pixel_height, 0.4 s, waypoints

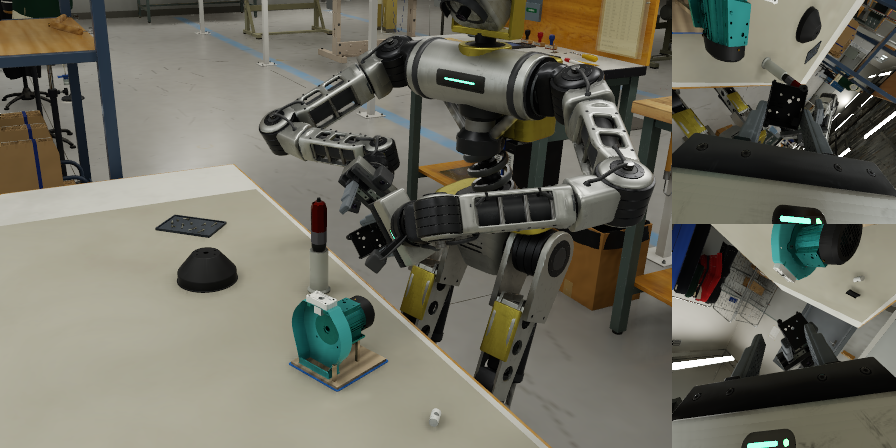R 45 487 1214, -23 25 -94, 74 68 0, 56. L 69 491 1148, -36 48 80, -47 -83 29, 47. Base. Camera 724, 0 38 93, 100 -1 0

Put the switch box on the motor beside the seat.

R338206246536515461500 L368246214460524528494 B500500500
